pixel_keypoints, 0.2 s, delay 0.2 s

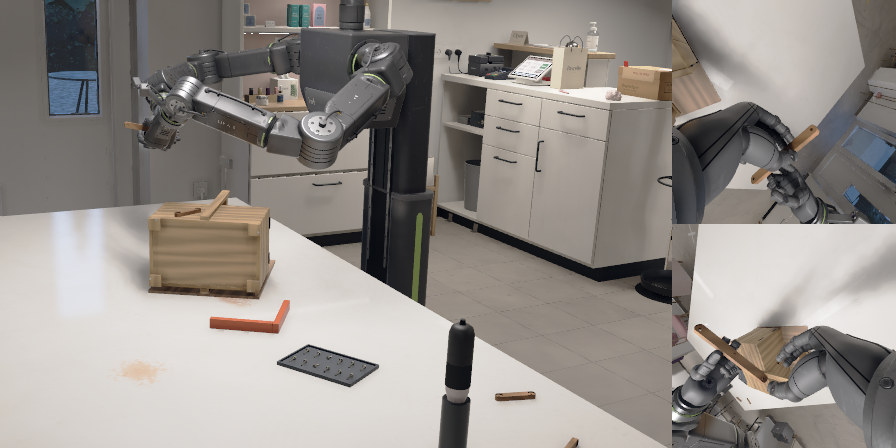R -396 -217 2055, 48 24 -84, -26 96 13, 29, tips 12 19 104, 19 60 105, 5 60 105, -8 34 56, -18 33 50. L -434 -216 1973, -48 -24 85, 26 -96 -12, 8, tips 13 -28 105, 20 -49 105, 6 -49 105, -9 -36 47, -18 -35 43. Base. Camera 622, 4 -97 -26

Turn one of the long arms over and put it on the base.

R320350499337344499332378499t500500500i500501501m500500500r500500500l500500500 L328369499312350499310363499t501488496i499507497m499506497r500500500l501501501 B455564500
